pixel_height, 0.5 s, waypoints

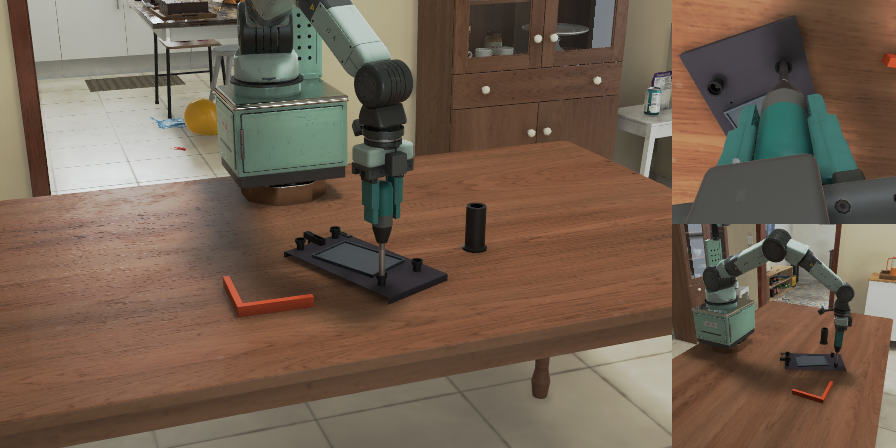R 74 537 1487, 0 100 0, -82 0 -57, 37. Camera 685, 0 35 94, 100 1 0

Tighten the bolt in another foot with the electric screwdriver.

R381214143500500500463
